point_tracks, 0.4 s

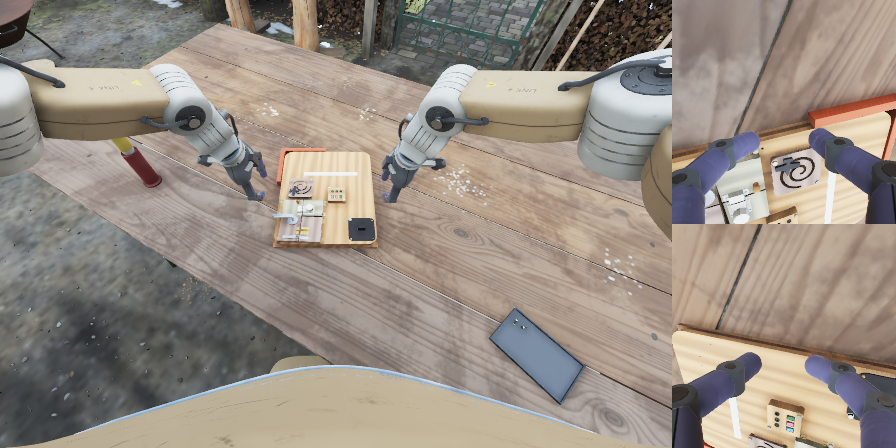R 122 -93 693, -13 25 96, -1 97 -26, 32, tips 0 -25 146, 0 23 147. L -183 -100 699, 15 25 96, 2 -97 25, 36, tips 0 27 146, 0 -26 147. Base. Head 0 57. Camera 606, 0 -54 -84
0: (402.3, 162.6, 0.578)
1: (384.4, 175.3, 0.700)
2: (385.2, 195.0, 0.686)
3: (0.000, -0.025, 0.146)
4: (0.000, 0.023, 0.147)
10: (237.9, 159.6, 0.584)
11: (261.8, 172.0, 0.706)
12: (259.9, 193.1, 0.692)
13: (0.000, 0.027, 0.146)
14: (0.000, -0.026, 0.147)
base: (0.000, 0.000, 0.000)
head: (-0.001, 0.994)

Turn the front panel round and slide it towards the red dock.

0: (403.0, 161.7, 0.575)
1: (384.8, 173.2, 0.698)
2: (385.7, 196.2, 0.682)
3: (0.000, -0.029, 0.146)
4: (0.000, 0.028, 0.147)
10: (236.9, 158.8, 0.582)
11: (261.2, 170.9, 0.704)
12: (259.1, 193.4, 0.688)
13: (0.000, 0.028, 0.146)
14: (0.000, -0.028, 0.147)
